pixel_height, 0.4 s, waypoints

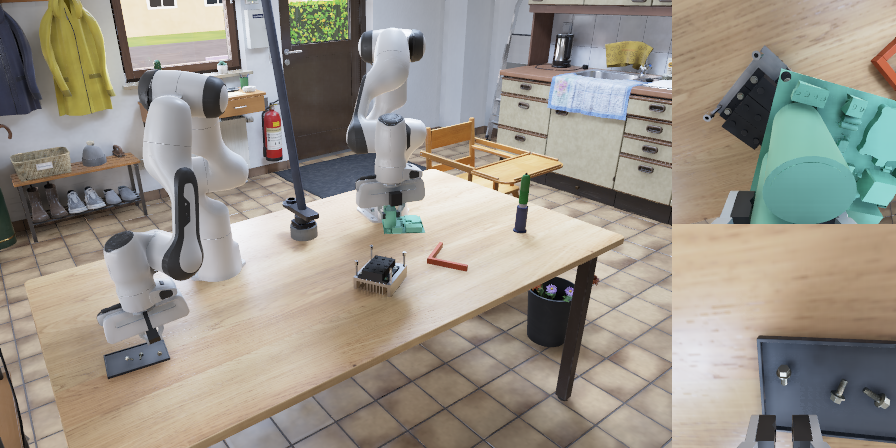R -484 795 1097, 10 99 5, -88 11 -46, 10. L 138 618 1425, 0 100 1, 97 -1 25, 34. Camera 845, -1 41 91, 100 3 0

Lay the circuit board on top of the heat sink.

R153337050501499499501 L367230172500548500466
